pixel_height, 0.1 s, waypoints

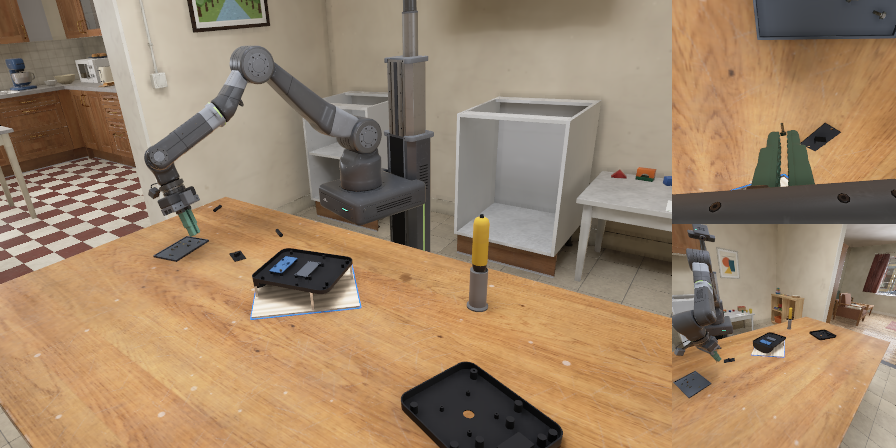R -456 531 1242, 30 93 -18, 39 5 92, 6. Base. Camera 630, -3 40 92, 100 8 0

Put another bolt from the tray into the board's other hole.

R200230102496502491498 B500499500
